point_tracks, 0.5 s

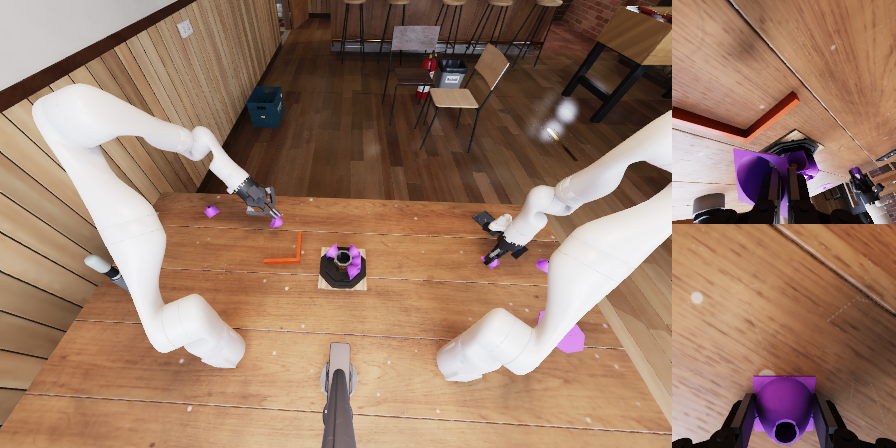R 581 125 914, 0 61 79, 86 -40 31, 46. L -223 -40 879, 62 65 43, 61 -75 25, 5. Camera 819, 0 -62 -79
0: (510.6, 238.7, 0.819)
1: (486.3, 261.0, 0.904)
2: (498.2, 252.9, 0.924)
10: (246.1, 187.5, 0.828)
11: (274.7, 209.1, 0.882)
12: (270.0, 214.3, 0.876)

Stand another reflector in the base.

0: (510.2, 238.9, 0.821)
1: (486.7, 261.1, 0.905)
2: (497.5, 253.8, 0.925)
10: (255.1, 205.2, 0.786)
11: (289.2, 221.2, 0.828)
12: (286.0, 225.8, 0.834)
